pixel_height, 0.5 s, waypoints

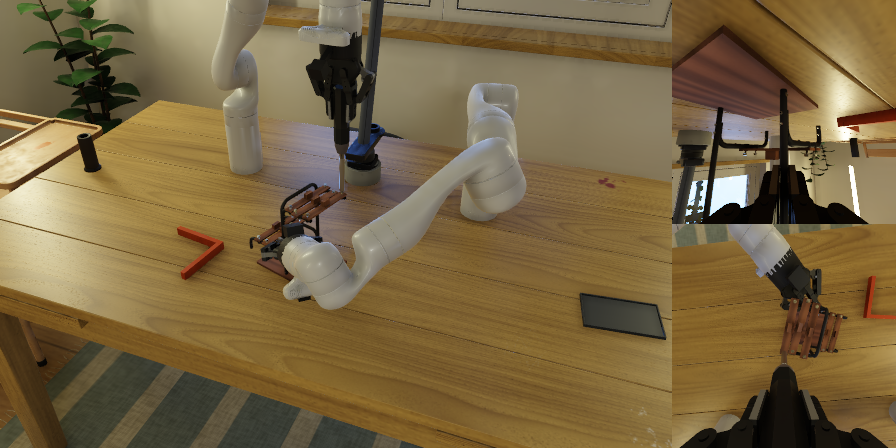R 6 442 1030, 0 100 -1, -89 1 46, 30. L -109 718 977, -30 42 86, -95 -1 -32, 6. Camera 814, 0 57 82, 100 1 0

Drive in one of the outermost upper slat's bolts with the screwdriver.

R341109367500500501470 L286246088500500500494
